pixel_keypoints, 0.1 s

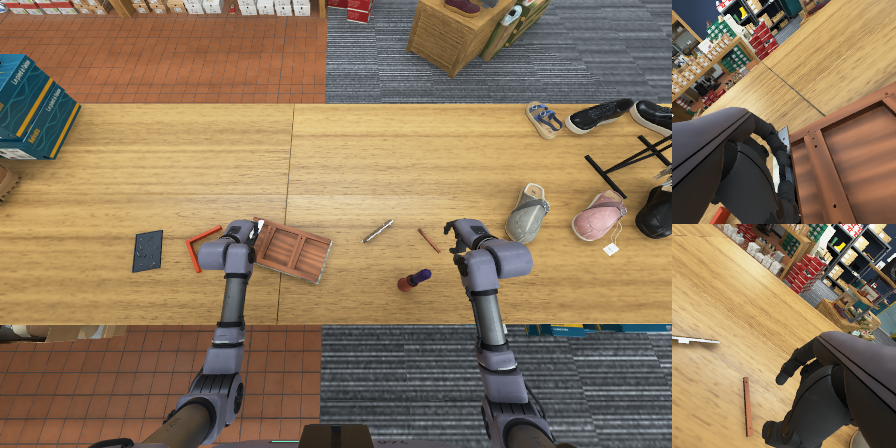R 350 50 747, -1 36 93, 0 -93 36, 26, tips 15 18 124, 23 75 126, 5 44 74, -11 40 66, -27 38 59. L -290 50 863, 0 33 94, -8 94 -33, 6, tips 15 -31 108, 22 -58 110, 5 -45 63, -12 -43 56, -28 -40 51. Base. Head 0 69. Camera 1645, 0 -36 -93

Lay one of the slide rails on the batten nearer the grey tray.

R632502501613532503611514498t500501500i499500500m500500499r500500500 L404504499415523502417516498t502491496i499509495m500501501r500501501l500500500 B500477500
